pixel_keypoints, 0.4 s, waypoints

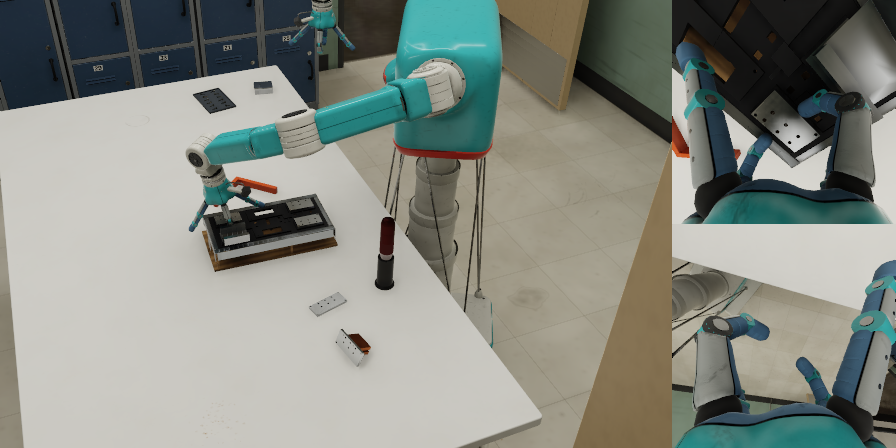R -42 -535 2298, -1 79 61, 14 -60 79, 44, tips 0 -29 111, 96 0 109, 0 29 111, -93 0 111. L -275 -12 1933, 18 76 63, 32 56 -77, 43, tips 0 28 111, 91 0 113, 0 -28 111, -96 0 109. Base. Camera 1233, 1 -79 -61

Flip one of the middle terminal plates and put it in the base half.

R485181500484243502487232498t500500500i500500500m500500500r497500497 L377408480393474482389457480t500501500i504500497m500500500r501500500 B500500500
